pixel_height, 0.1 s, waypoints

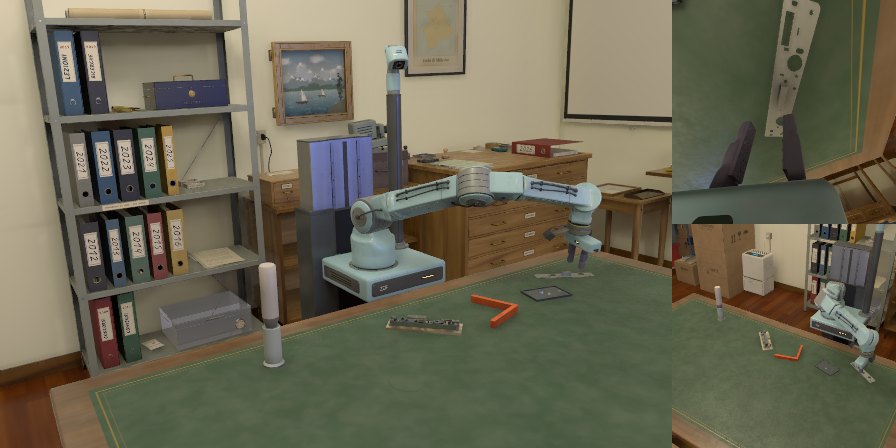R 688 553 1688, -7 99 16, -39 -17 91, 33. Base. Camera 608, -1 24 97, 100 4 0

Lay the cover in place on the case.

R568258055496467497501 B500501500
